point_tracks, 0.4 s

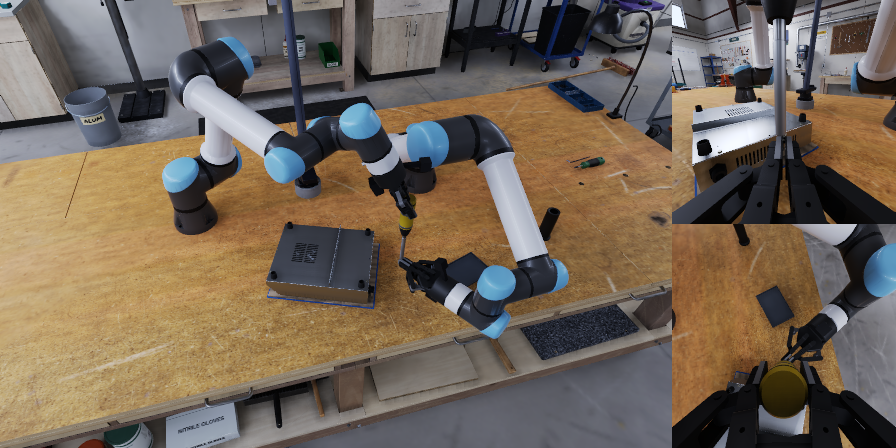R 181 -46 1030, 48 61 63, 5 69 -72, 36. L 201 115 1168, -71 -48 51, 70 -50 51, 3. Camera 999, -2 -73 -69
0: (388.1, 171.6, 0.955)
1: (405.6, 197.5, 1.050)
2: (409.5, 212.3, 1.010)
10: (441.8, 287.3, 1.106)
11: (408.5, 261.5, 1.174)
12: (403.5, 265.9, 1.163)

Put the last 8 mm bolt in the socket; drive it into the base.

0: (387.2, 172.3, 0.959)
1: (405.0, 199.3, 1.050)
2: (408.2, 211.5, 1.017)
10: (441.8, 287.4, 1.107)
11: (408.5, 261.4, 1.174)
12: (403.4, 266.0, 1.162)
